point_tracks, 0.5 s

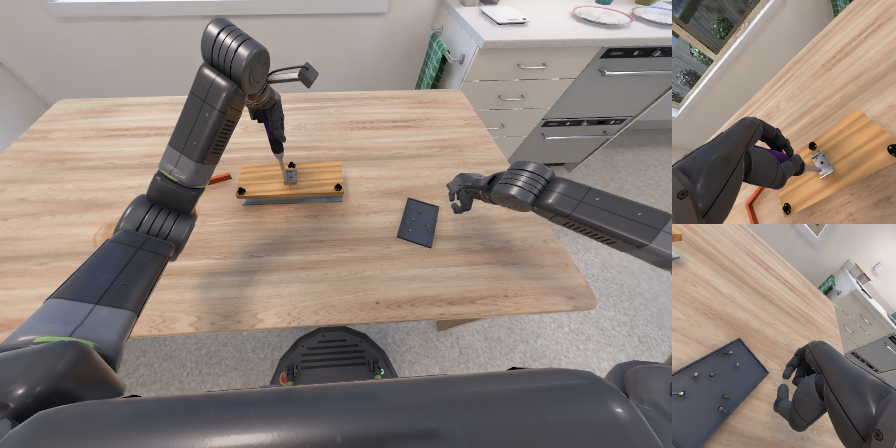R 320 -53 623, 0 53 85, 6 -85 53, 1, tips 17 35 106, 18 59 108, 6 43 74, -10 41 66, -22 39 60. L -145 -213 548, -6 58 81, 6 82 -58, 5, tips 32 -40 121, 24 -59 125, 6 -61 124, -11 -43 57, -22 -42 51. Base. Head -3 53. Camera 555, 0 -53 -85
0: (474.3, 172.6, 0.521)
1: (452.1, 206.9, 0.618)
2: (450.6, 200.8, 0.629)
3: (0.017, 0.035, 0.106)
4: (0.018, 0.059, 0.108)
5: (0.006, 0.043, 0.074)
6: (-0.010, 0.041, 0.066)
7: (-0.022, 0.039, 0.060)
10: (265.4, 81.3, 0.450)
11: (274.6, 138.3, 0.541)
12: (275.5, 132.2, 0.555)
13: (0.032, -0.040, 0.121)
14: (0.024, -0.059, 0.125)
15: (0.006, -0.061, 0.124)
16: (-0.011, -0.043, 0.057)
17: (-0.022, -0.042, 0.051)
base: (0.000, 0.000, 0.000)
head: (-0.059, 0.922)

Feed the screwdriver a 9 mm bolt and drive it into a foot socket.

0: (474.1, 172.6, 0.521)
1: (452.0, 207.0, 0.618)
2: (450.5, 200.9, 0.629)
10: (265.9, 82.4, 0.453)
11: (273.6, 138.9, 0.542)
12: (274.4, 134.2, 0.554)
13: (0.027, -0.042, 0.121)
14: (0.024, -0.055, 0.124)
15: (0.006, -0.056, 0.122)
16: (-0.010, -0.042, 0.056)
17: (-0.021, -0.041, 0.051)
